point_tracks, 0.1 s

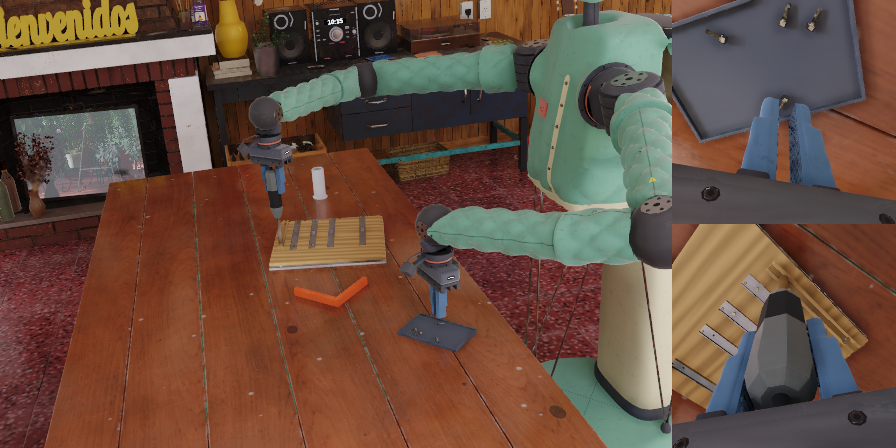R -166 -99 2076, 9 92 39, -82 -15 55, 34. L 228 192 1695, 8 92 39, -39 -33 86, 10. Camera 1659, -8 -92 -39
0: (268.5, 144.5, 2.029)
1: (281.7, 188.0, 2.061)
2: (266.2, 185.5, 2.090)
10: (436.4, 260.9, 1.648)
11: (434.5, 306.5, 1.708)
12: (441.2, 312.3, 1.682)

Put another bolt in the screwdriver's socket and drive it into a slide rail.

0: (269.0, 146.2, 2.030)
1: (277.0, 188.9, 2.072)
2: (271.3, 187.9, 2.082)
10: (435.0, 265.4, 1.651)
11: (433.1, 310.7, 1.711)
12: (439.9, 316.6, 1.685)
